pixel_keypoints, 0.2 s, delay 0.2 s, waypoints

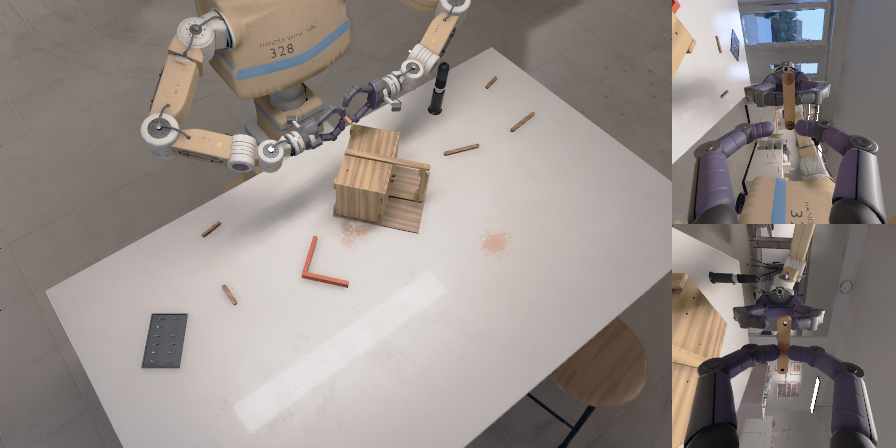R 26 -286 1464, 81 -49 30, 0 -53 -85, 7, tips 0 -12 129, 0 11 130. L 18 -302 1484, -81 49 -32, 0 -54 -84, 22, tips 0 20 130, 0 -18 130. Base. Camera 2135, 0 -55 -84

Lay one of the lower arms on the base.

R471368500509341498509333503t500507496i500487493 L538305491503322489503342494t500500500i500500500
